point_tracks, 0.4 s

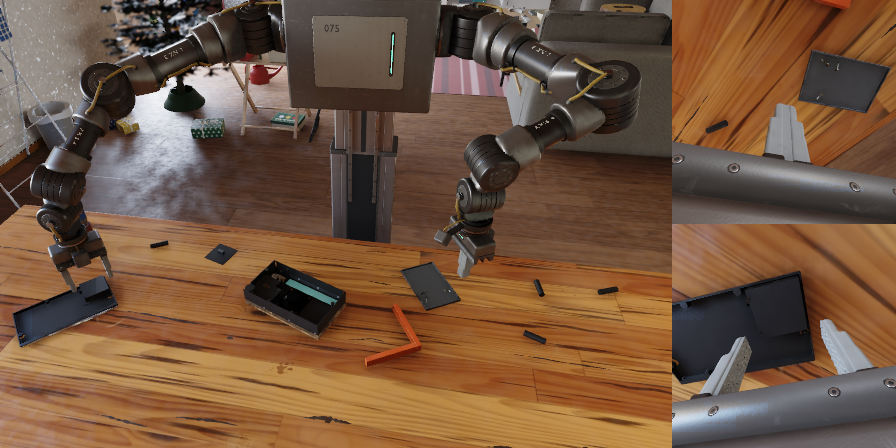R -611 137 1185, 1 79 62, 81 -37 45, 76. L 284 104 1055, 1 78 62, -30 -59 75, 0. Base. Camera 892, -2 -78 -62
0: (73.4, 241.4, 1.111)
1: (69.9, 286.2, 1.164)
2: (110.0, 270.2, 1.207)
10: (471.9, 227.9, 0.980)
11: (460.7, 266.9, 1.062)
12: (465.2, 272.9, 1.047)
base: (0.000, 0.000, 0.000)

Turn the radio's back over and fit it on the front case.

0: (75.8, 248.7, 1.125)
1: (72.3, 292.6, 1.178)
2: (111.8, 276.6, 1.221)
10: (472.0, 227.9, 0.980)
11: (460.7, 266.9, 1.062)
12: (465.3, 272.9, 1.047)
